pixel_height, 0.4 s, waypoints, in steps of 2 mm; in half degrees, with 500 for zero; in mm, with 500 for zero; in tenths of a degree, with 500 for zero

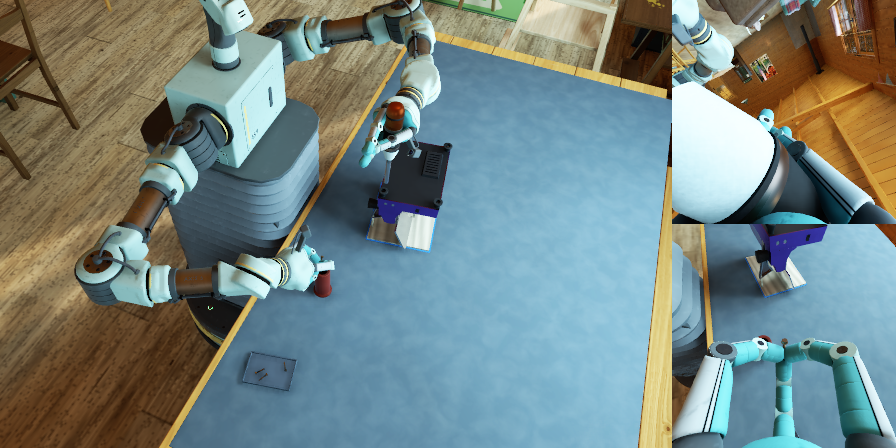R -24 1063 713, 53 64 55, 48 31 -82, 0, tips 0 -8 132, 7 4 132, -7 4 130. L 80 756 755, -45 -1 -89, 89 1 -45, 23, tips 0 -19 141, 16 -15 156, -16 -8 156. Base. Camera 2034, 1 79 61, 100 -1 0

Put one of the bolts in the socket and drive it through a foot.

R340220517534504477500t500501499i497498498m501500499 L371156641500501500506t501473476i492520495m505517495 B500500500
